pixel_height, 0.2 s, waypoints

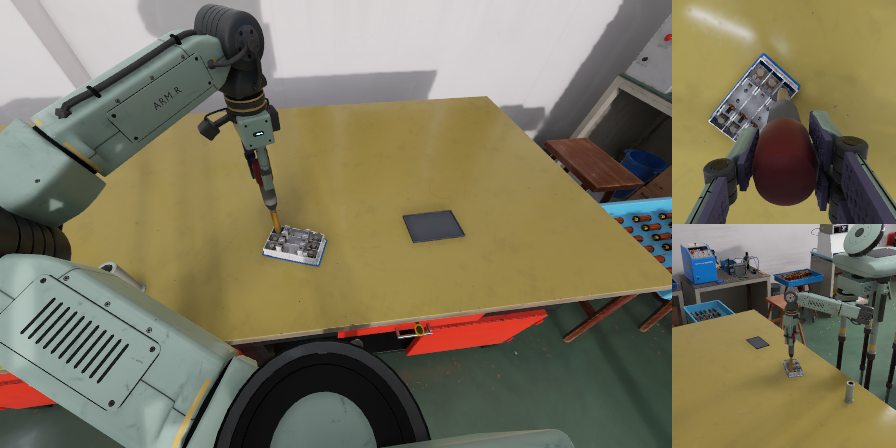R -152 366 434, -2 100 0, -48 -1 88, 36. Base. Camera 585, 0 77 63, 100 0 0

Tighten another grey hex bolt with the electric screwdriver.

R263175216500500499464 B500500500
